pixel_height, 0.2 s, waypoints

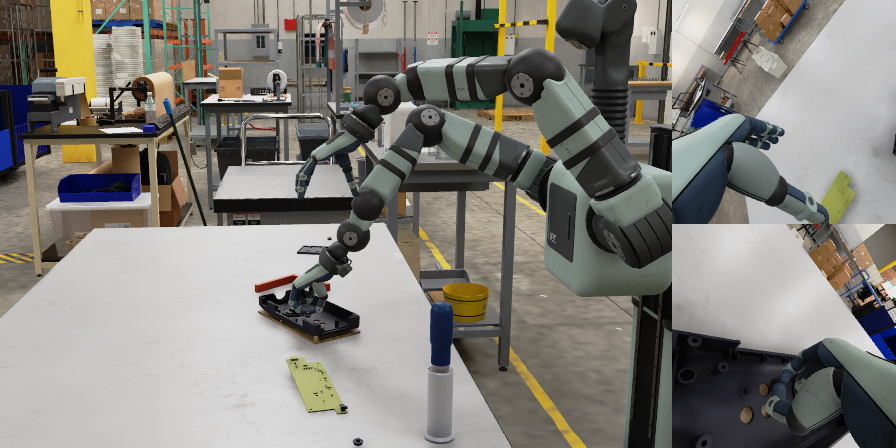R -64 561 1637, 0 100 0, -98 0 20, 0, tips 15 32 90, 16 46 91, 5 37 54, -9 36 48. L -16 262 1450, 0 100 0, 100 0 6, 81, tips 13 10 103, 18 -89 104, 3 -89 105, -11 -90 102. Base. Camera 589, 0 22 98, 100 1 0

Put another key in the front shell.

R307314027t501504497i500497499m500500500r500500499 L327191327
